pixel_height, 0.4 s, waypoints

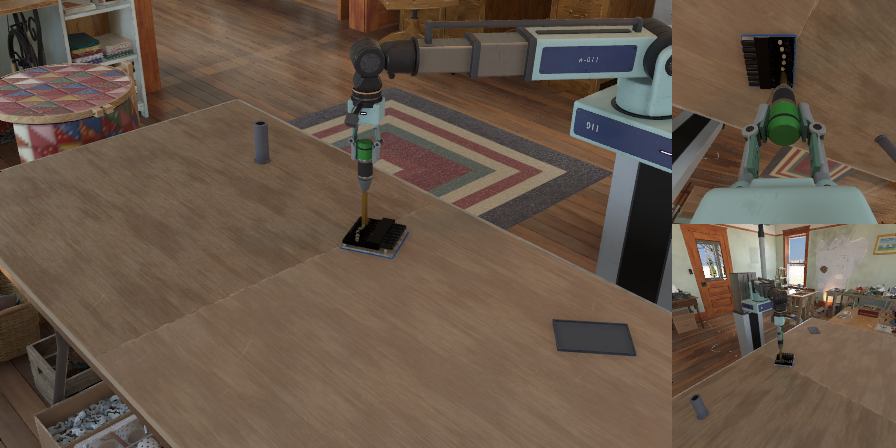R 61 829 1740, -1 100 1, -94 -1 33, 35. Base. Camera 1040, 0 50 86, 100 1 0

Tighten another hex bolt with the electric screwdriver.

R365154206500500500486 B500500500
